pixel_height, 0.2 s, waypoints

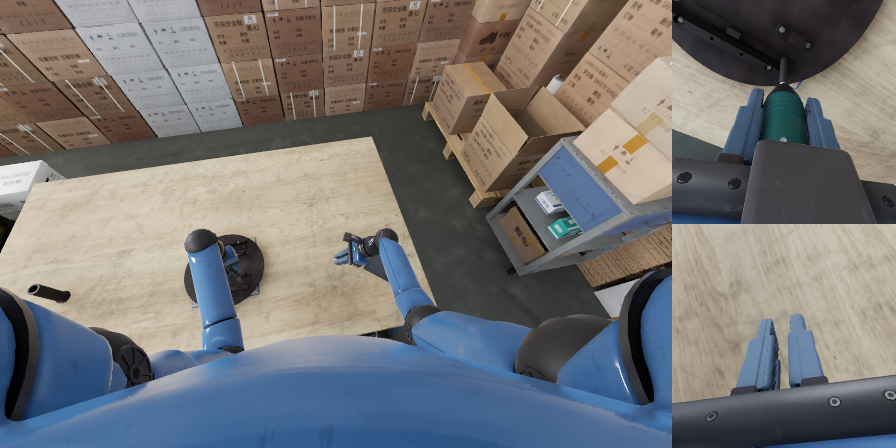R 9 901 365, -69 73 -1, -2 0 100, 14. L -352 829 292, 0 100 0, 86 0 52, 36. Base. Camera 993, 0 87 50, 100 0 0

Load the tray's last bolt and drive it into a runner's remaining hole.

R337259091 L231271160500500500490 B500500500
